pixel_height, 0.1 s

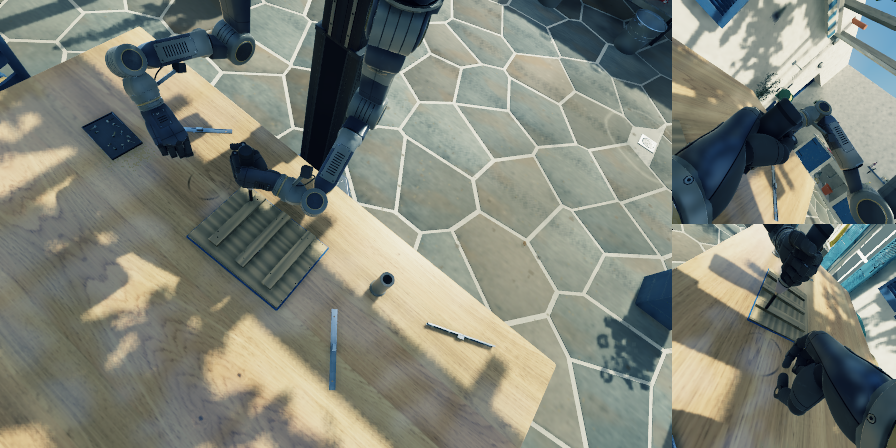R -280 811 569, 1 100 0, 65 -1 -76, 1, tips 17 35 106, 19 59 108, 7 44 74, -10 40 66, -21 39 59. L -125 716 535, -50 -5 86, 85 14 50, 0, tips 36 -65 102, 20 -36 71, 5 -34 71, -9 -29 67, -21 -28 66. Base. Camera 907, 15 89 42, 99 -17 0

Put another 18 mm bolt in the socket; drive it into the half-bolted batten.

R173145099499521498499t500499500i500500500m500500500l500500500 L236145193502500500500t498494497i502492485m500492486r499488488l499488480 B500500500
